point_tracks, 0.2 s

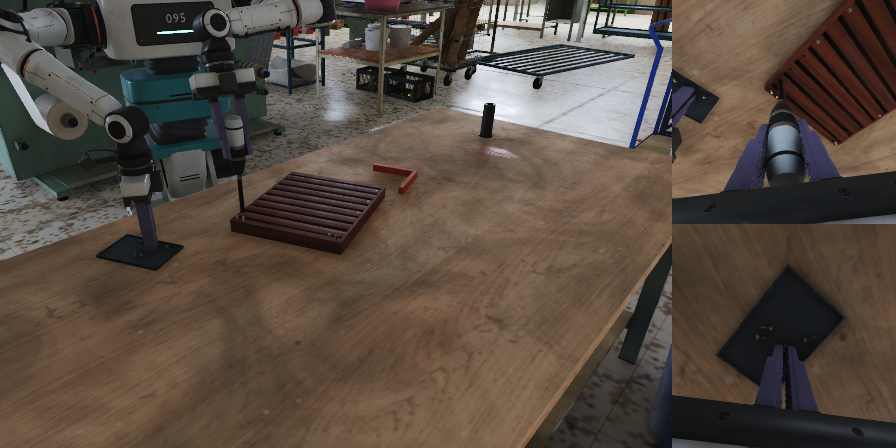R -393 41 1074, 0 88 47, -21 -46 86, 5. L -212 -156 1086, 17 97 18, 87 -24 44, 37. Base. Camera 559, 0 -88 -47
0: (140.0, 190.7, 1.017)
1: (149.7, 245.0, 1.063)
2: (150.9, 239.2, 1.085)
10: (224.8, 93.8, 1.064)
11: (249.1, 148.1, 1.099)
12: (223.8, 152.7, 1.074)
base: (0.000, 0.000, 0.000)

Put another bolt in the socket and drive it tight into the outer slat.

0: (139.2, 191.2, 1.016)
1: (148.9, 245.8, 1.061)
2: (150.2, 239.4, 1.085)
10: (224.8, 93.7, 1.064)
11: (241.1, 149.4, 1.091)
12: (232.0, 151.1, 1.082)
